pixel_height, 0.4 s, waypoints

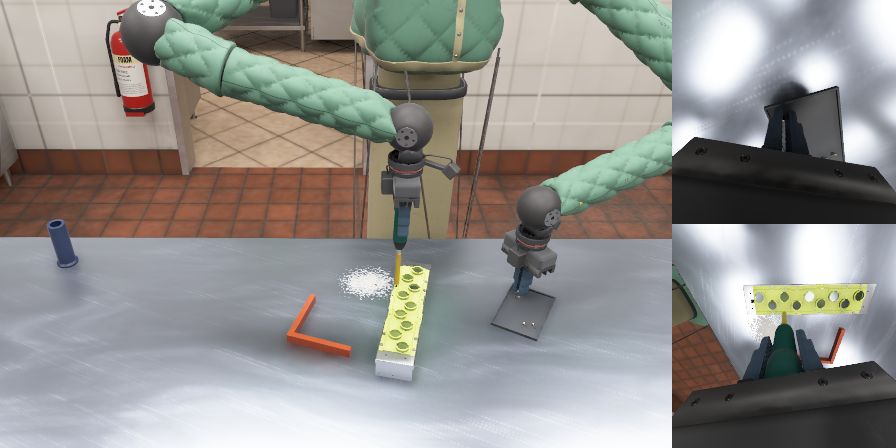R 129 675 994, 0 100 -1, -2 -1 -100, 34. L 401 861 1020, -1 100 0, 48 1 -88, 6. Base. Camera 877, 0 56 83, 100 0 0

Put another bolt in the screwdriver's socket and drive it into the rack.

R400224201500500500466 L520287016500500500501 B500500500
